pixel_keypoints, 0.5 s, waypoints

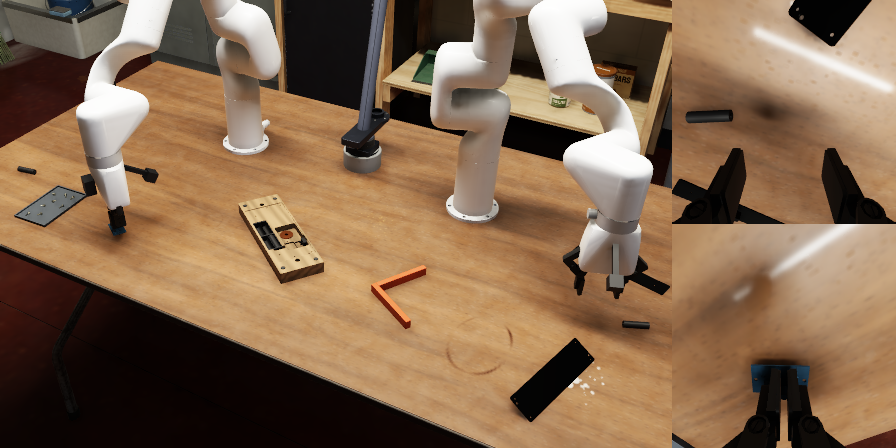R -500 -17 1732, 0 81 59, 49 51 -71, 5. L 509 118 1471, 0 81 59, -99 -9 12, 62. Camera 1049, 0 -81 -58

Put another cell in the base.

R272421500280485499283491501 L807540497771611496815615498
